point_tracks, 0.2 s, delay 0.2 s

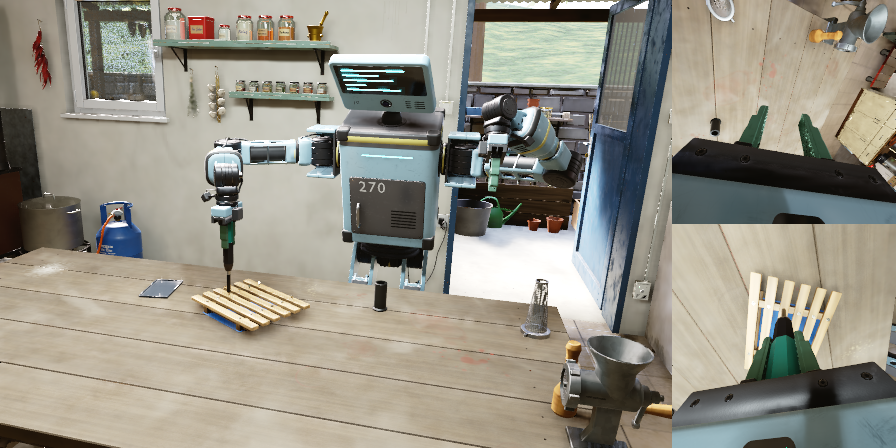R -330 58 1600, -3 97 26, 30 -24 92, 29. L 415 -104 1380, -13 98 -16, -21 -18 -96, 44. Base. Camera 691, 3 -96 -26
0: (226.1, 203.6, 1.569)
1: (223.1, 244.0, 1.578)
2: (231.0, 239.6, 1.623)
10: (495.8, 140.3, 1.399)
11: (493.3, 180.6, 1.349)
12: (491.3, 186.7, 1.410)
base: (0.000, 0.000, 0.000)

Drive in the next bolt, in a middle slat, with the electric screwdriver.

0: (226.1, 206.2, 1.571)
1: (225.5, 245.2, 1.593)
2: (228.8, 243.4, 1.612)
10: (495.7, 140.3, 1.399)
11: (493.2, 180.6, 1.349)
12: (491.2, 186.7, 1.410)
